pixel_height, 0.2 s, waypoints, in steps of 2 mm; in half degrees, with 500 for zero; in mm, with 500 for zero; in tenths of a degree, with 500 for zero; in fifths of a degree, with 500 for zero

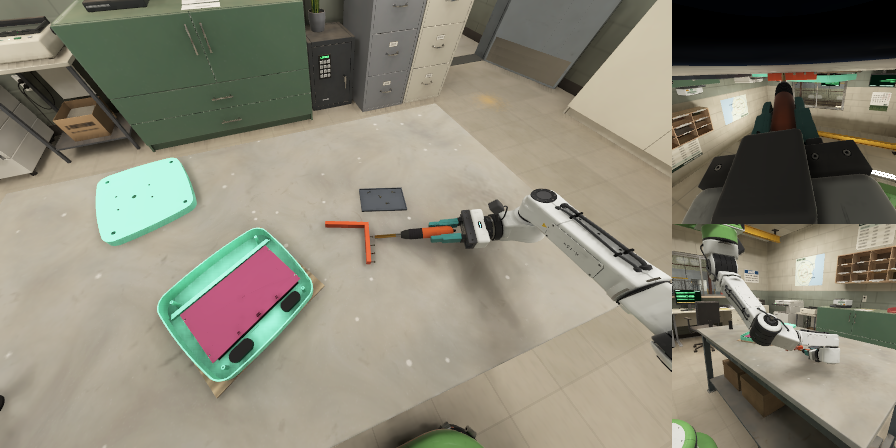R 274 543 338, -96 28 7, -3 15 -99, 30. Base. Head -20 56. Camera 1354, 0 83 56, 100 0 0

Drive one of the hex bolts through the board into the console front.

R432231405500500500470 B500500500
